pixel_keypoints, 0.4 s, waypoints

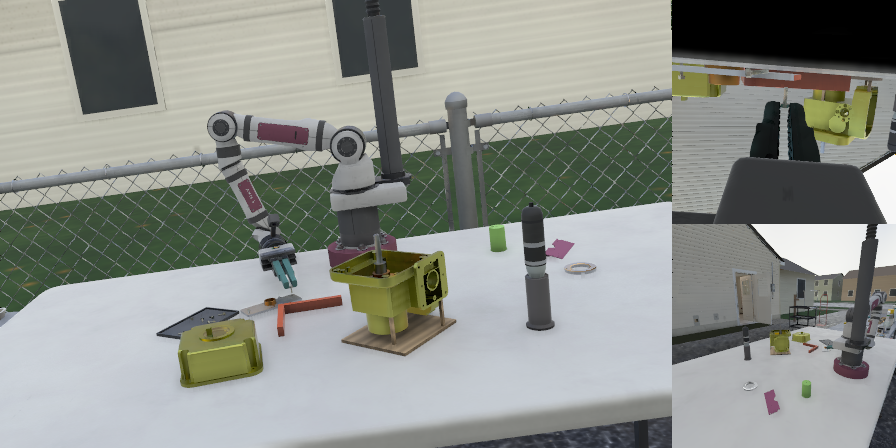R -102 127 1553, 29 42 -86, 95 -20 22, 6. Camera 1258, -14 -96 -23

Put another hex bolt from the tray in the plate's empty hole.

R441549500449589501458586500
